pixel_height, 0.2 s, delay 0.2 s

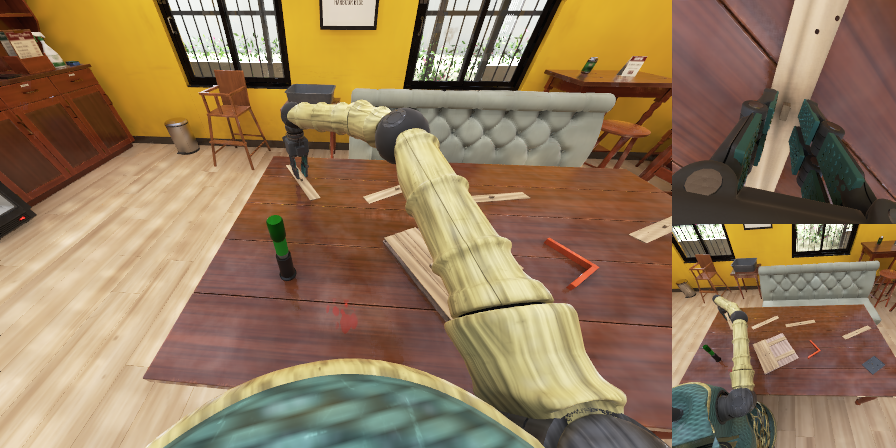R -155 504 856, 0 100 -1, 89 0 45, 24. Base. Camera 549, 0 69 72, 100 0 0

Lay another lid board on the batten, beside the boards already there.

R299173036500500500500 B500500500
